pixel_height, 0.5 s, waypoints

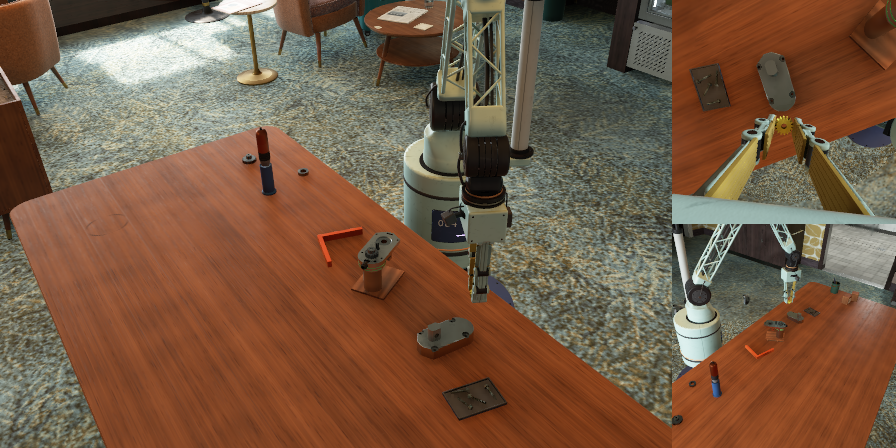R 262 1023 1200, 1 100 -2, -1 2 100, 32. Base. Camera 1161, -3 57 82, 100 6 0

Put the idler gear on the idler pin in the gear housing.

R417245179502433502468
